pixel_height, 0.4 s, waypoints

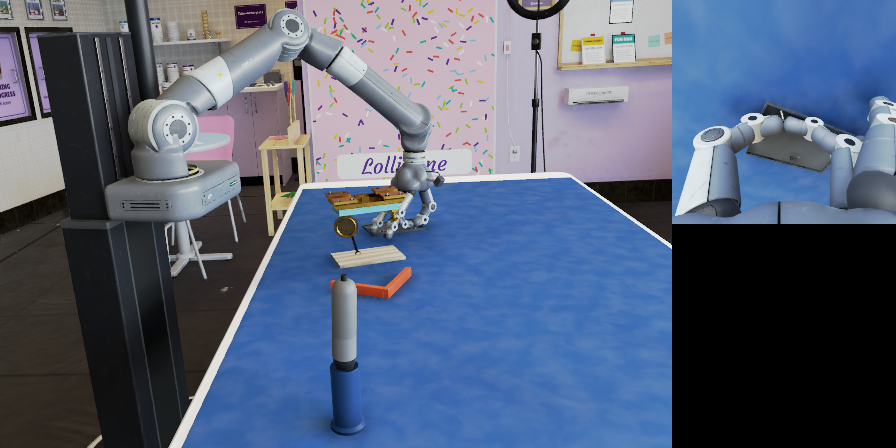R 178 495 1611, -5 100 -3, -80 -6 -60, 0, tips 0 -13 158, 30 113 166, 0 10 160, -30 114 166. Base. Camera 504, -2 28 96, 100 6 0

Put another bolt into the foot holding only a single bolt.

R411224014t500503499i500495503m500496498r500502499 B500500500
